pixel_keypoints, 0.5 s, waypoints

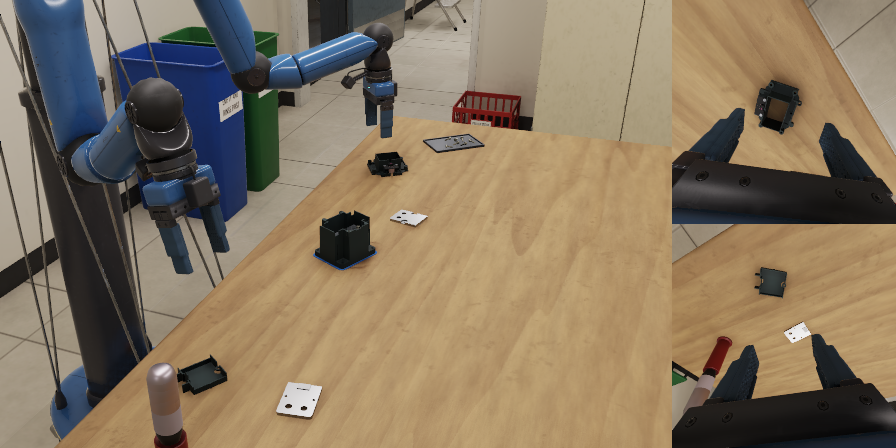R -196 45 1037, 23 93 30, 57 -38 73, 66. L 109 -249 1819, 4 89 46, -31 -42 85, 92. Base. Camera 737, -2 -89 -46

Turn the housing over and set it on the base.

R358431615368549619394514619 L544284507535342506553362507 B500500500
